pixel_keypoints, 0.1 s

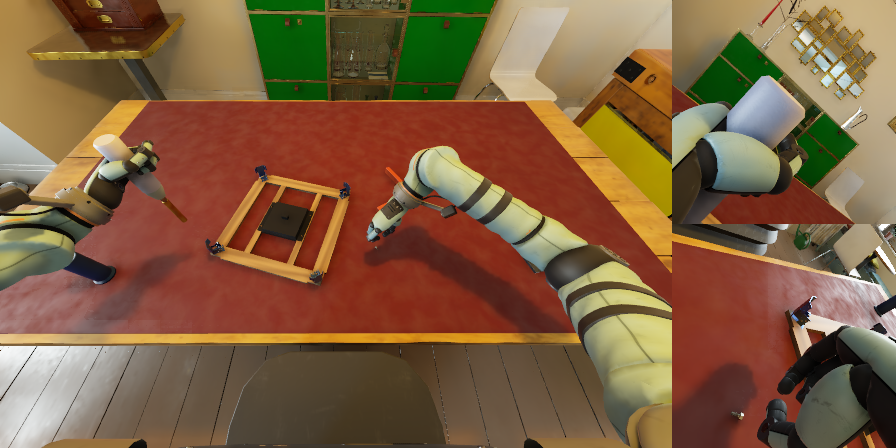R 110 33 555, 0 55 84, -89 38 -25, 1, tips 15 29 90, 15 50 92, 5 36 62. L -285 -112 372, 94 -31 16, 35 80 -49, 0, tips 30 -55 85, 17 -30 59, 5 -29 59. Base. Head 0 46. Camera 539, 0 -55 -84

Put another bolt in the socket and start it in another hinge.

R551485545547523539536529536t500500500i500500500m500500500 L248427498328404499329392499t499495498i502493486m500490488 B500500500 E499500
